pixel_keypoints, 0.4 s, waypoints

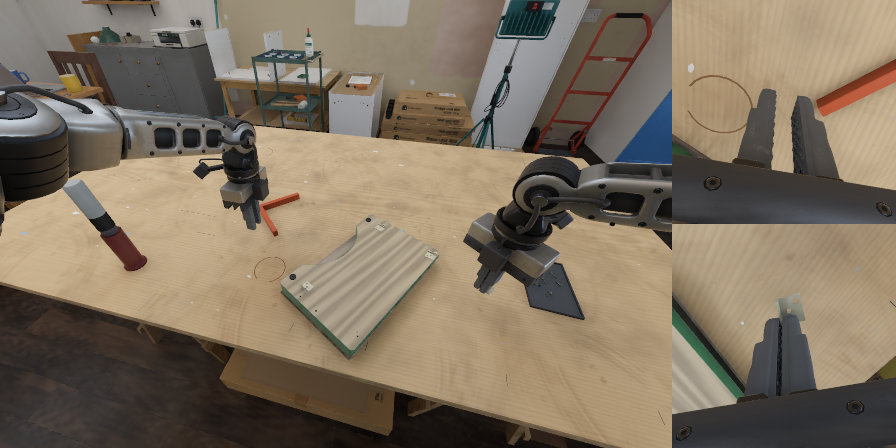R 266 108 467, 0 75 67, 55 56 -63, 1. L -196 -6 618, -3 77 64, 24 -62 75, 14. Base. Head 4 42. Camera 492, 0 -74 -67

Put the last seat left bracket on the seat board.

R645540439613607443623612459 L408429499421489499414502499 B500500500 E499500
